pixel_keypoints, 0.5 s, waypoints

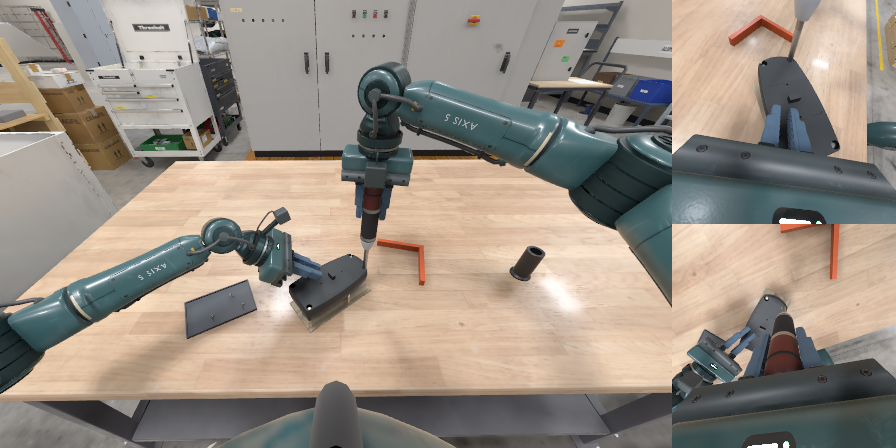R 67 -24 473, 0 78 63, 99 11 -13, 34. L -47 104 548, 77 40 50, 17 62 -76, 12. Base. Head 0 39. Camera 1276, 0 -78 -63

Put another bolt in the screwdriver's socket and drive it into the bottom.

R521354312511465341523466349 L419522453470567456466551472 B500500500
